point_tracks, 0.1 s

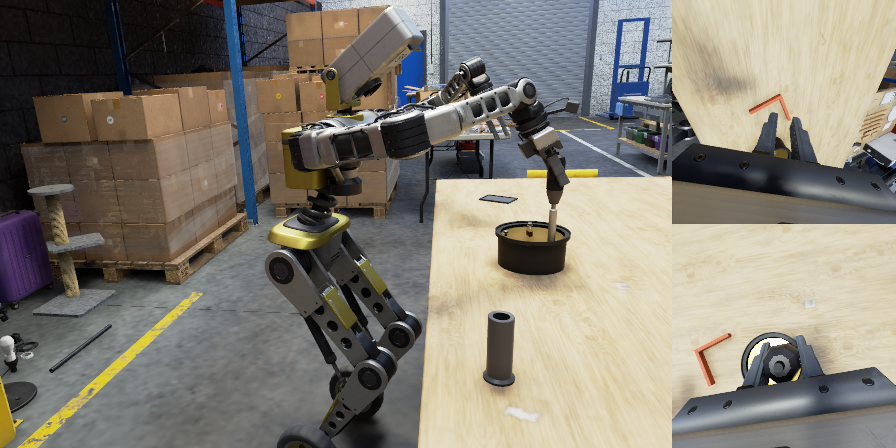R 496 -102 1109, 52 83 19, -12 29 -95, 34. L 490 -267 1486, 43 90 7, 79 -34 -52, 19. Base. Camera 467, -6 -96 -28
0: (535.2, 129.7, 1.086)
1: (555.5, 174.4, 1.134)
2: (563.0, 179.3, 1.083)
10: (483.6, 96.0, 1.478)
11: (506.5, 130.3, 1.476)
12: (494.0, 135.9, 1.496)
base: (0.000, 0.000, 0.000)

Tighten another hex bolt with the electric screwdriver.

0: (535.8, 124.6, 1.083)
1: (556.6, 170.2, 1.127)
2: (562.7, 174.0, 1.085)
10: (483.5, 95.9, 1.478)
11: (506.5, 130.2, 1.476)
12: (494.0, 135.8, 1.496)
